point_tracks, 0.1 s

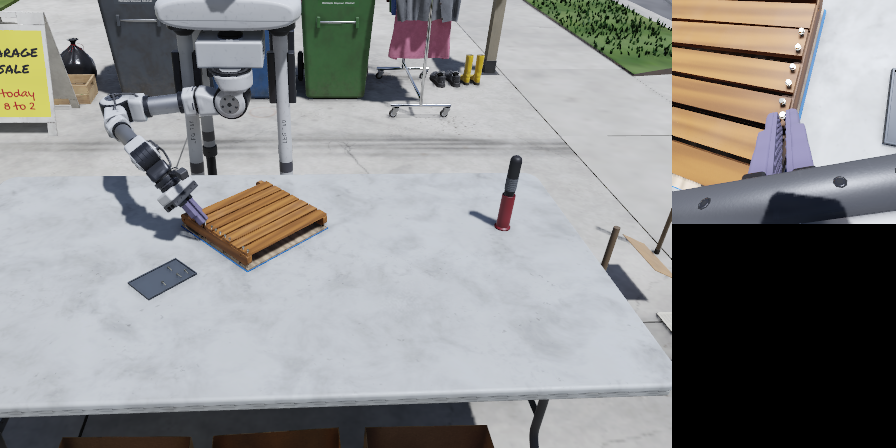R -376 -15 1636, 61 74 29, -33 56 -76, 6. Base. Camera 1727, 2 -84 -54
0: (171.0, 185.1, 1.602)
1: (202.8, 215.2, 1.646)
2: (198.2, 220.3, 1.626)
base: (0.000, 0.000, 0.000)

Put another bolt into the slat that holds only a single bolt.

0: (172.9, 184.9, 1.607)
1: (204.0, 215.3, 1.651)
2: (200.9, 219.0, 1.634)
